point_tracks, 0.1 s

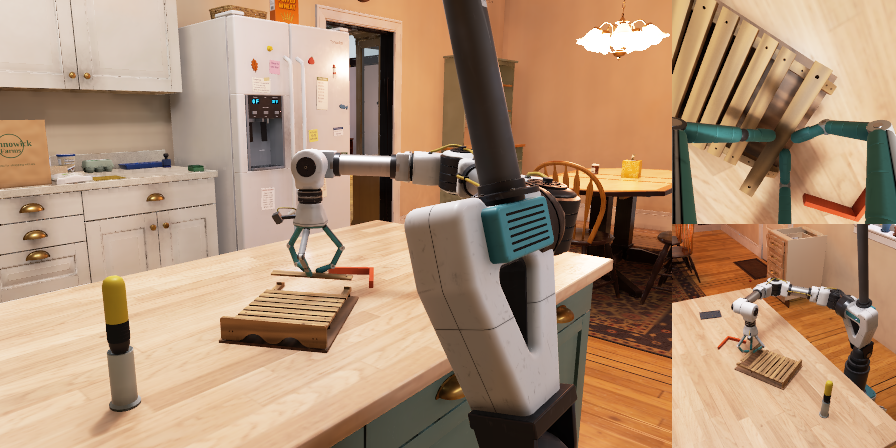R -60 146 1292, 1 98 19, 23 -19 95, 22, tips 0 -19 167, 14 9 166, -13 9 166. Base. Camera 446, -1 -98 -20
0: (309.9, 234.6, 1.268)
1: (308.7, 284.3, 1.272)
2: (313.3, 279.3, 1.311)
3: (0.000, -0.019, 0.167)
4: (0.014, 0.009, 0.166)
5: (-0.013, 0.009, 0.166)
base: (0.000, 0.000, 0.000)

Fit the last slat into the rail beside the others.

0: (309.1, 241.4, 1.271)
1: (308.7, 290.0, 1.281)
2: (311.7, 286.6, 1.307)
3: (0.000, -0.016, 0.165)
4: (0.013, 0.007, 0.165)
5: (-0.012, 0.007, 0.165)
